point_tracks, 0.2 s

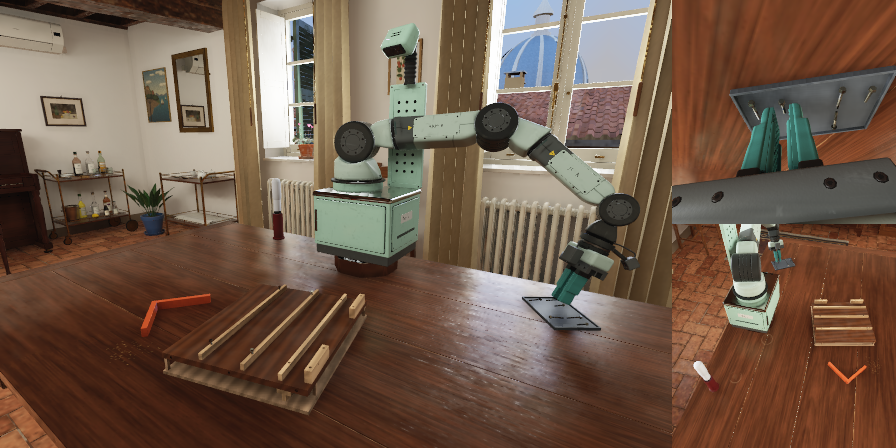R 532 170 849, -40 89 22, 1 24 -97, 13. Camera 406, -1 -97 -24
0: (589.8, 250.6, 0.823)
1: (557.4, 292.3, 0.865)
2: (566.0, 298.5, 0.834)

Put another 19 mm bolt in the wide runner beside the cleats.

0: (589.3, 251.8, 0.823)
1: (556.9, 293.4, 0.866)
2: (565.5, 299.6, 0.834)
